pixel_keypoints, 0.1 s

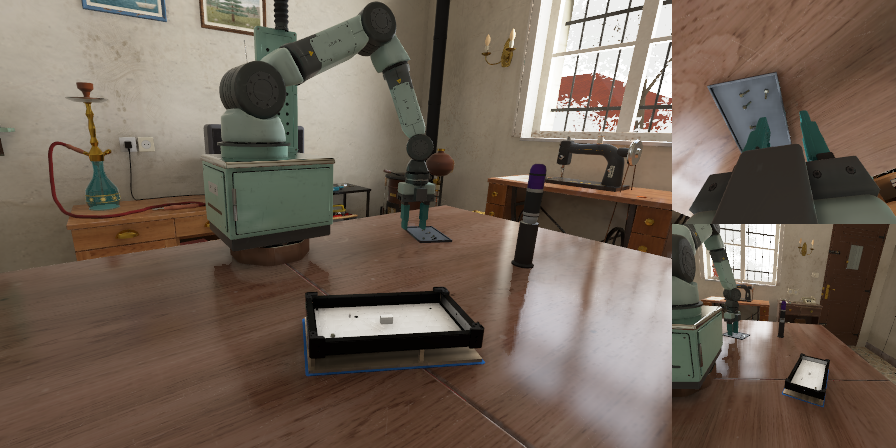R 227 2 1032, -2 97 26, -99 2 -13, 44. Camera 307, 2 -96 -27

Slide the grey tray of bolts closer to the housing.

R579440499585500500566501501
